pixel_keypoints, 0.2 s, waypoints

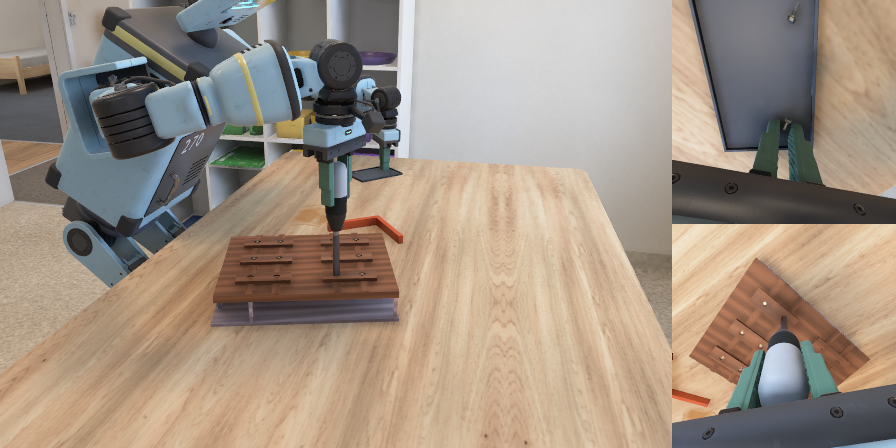R 0 -48 946, 1 93 37, -57 31 -76, 36. L 150 -180 1790, 1 93 38, -26 -36 90, 11. Base. Camera 1286, -1 -93 -38

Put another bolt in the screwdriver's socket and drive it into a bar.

R499354502503458489496464517 L548356500546411498549414502 B500500500
